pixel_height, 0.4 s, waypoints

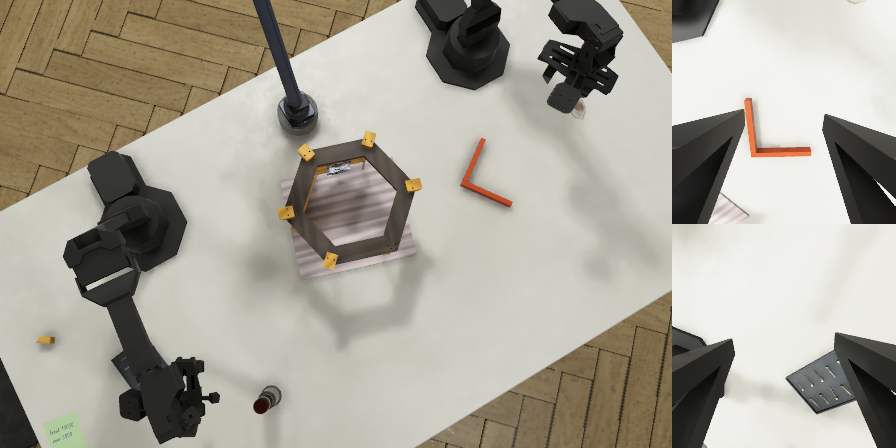R -278 1222 -83, -3 93 36, -2 36 -93, 56. L 471 1146 508, -1 100 0, 86 1 -50, 44. Camera 1414, 0 98 19, 100 0 0

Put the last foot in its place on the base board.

R144392158506546525500 L559086268500500500499
